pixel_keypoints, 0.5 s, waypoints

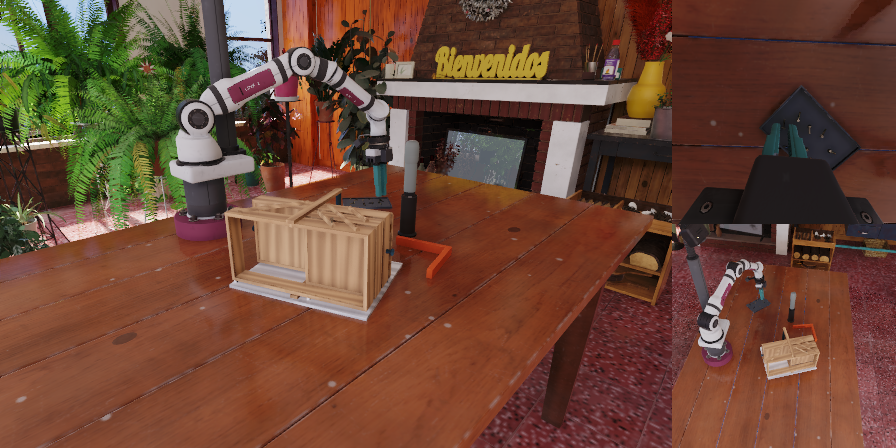R 142 -101 1262, 8 96 28, -76 24 -61, 11. Camera 395, -1 -93 -36

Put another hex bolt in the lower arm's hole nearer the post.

R537402517545457510538459510
